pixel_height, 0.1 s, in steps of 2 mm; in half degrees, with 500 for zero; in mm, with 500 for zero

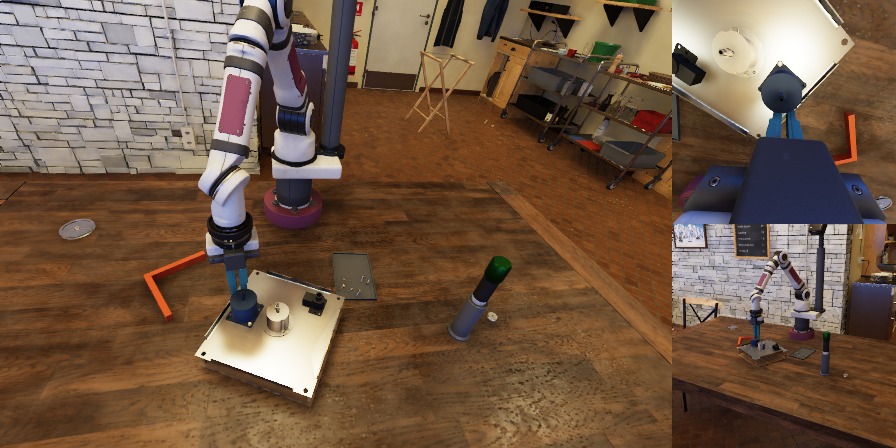R -134 493 386, 0 100 -1, -95 0 -32, 6. Camera 1329, 7 62 78, 99 -11 0

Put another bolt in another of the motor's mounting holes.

R238289417500500500494
